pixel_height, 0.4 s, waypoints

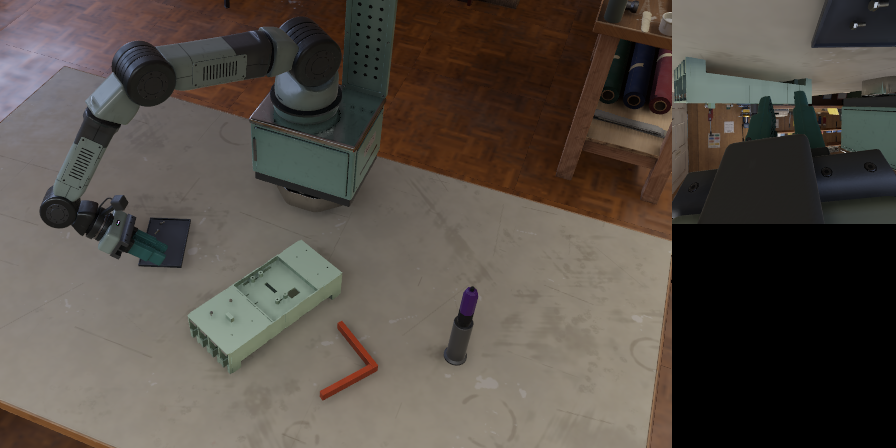R -327 1267 1131, 84 54 -6, -3 16 99, 22. Camera 1347, 3 72 70, 100 -4 0

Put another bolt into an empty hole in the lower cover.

R152228062512440509500
